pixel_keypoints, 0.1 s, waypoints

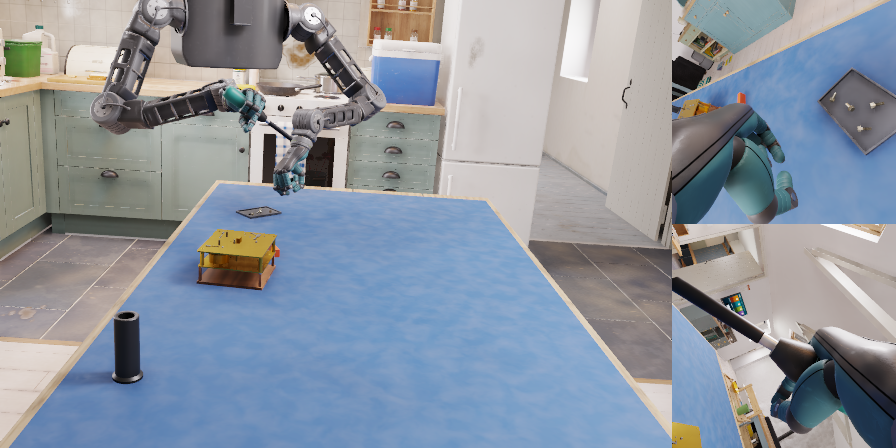R -212 -244 1700, 1 76 -65, 71 -46 -54, 0, tips 15 33 123, 19 40 121, 6 41 78, -9 37 75. L -126 -84 1999, 22 95 21, 75 -30 59, 4, tips 17 -33 106, 18 -61 108, 6 -43 74, -10 -40 66. Base. Camera 567, 6 -96 -28

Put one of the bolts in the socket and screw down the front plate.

R417304500411354500416347500t514537482i506474480m500501494r499503491 L445400502459457503451461501t500501500i500500500m500500500r500500500 B500500500
